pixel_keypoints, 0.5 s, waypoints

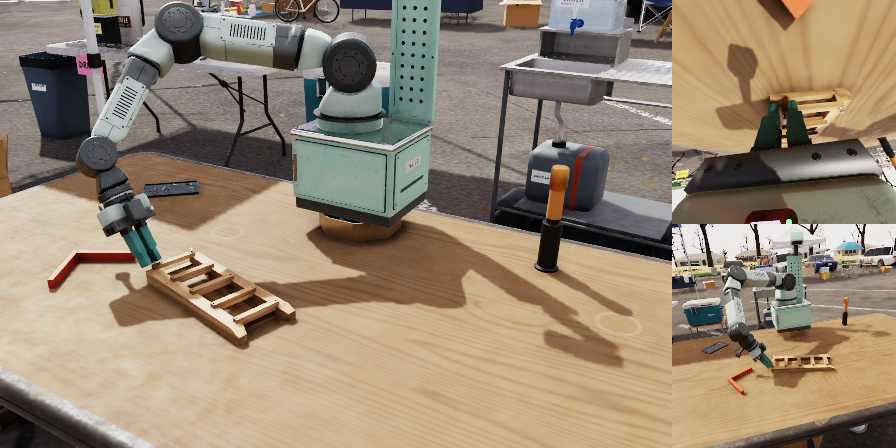R -373 69 1272, 44 89 8, 59 -35 73, 14. Camera 616, 0 -92 -40

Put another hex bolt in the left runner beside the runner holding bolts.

R286455496307540498318532494
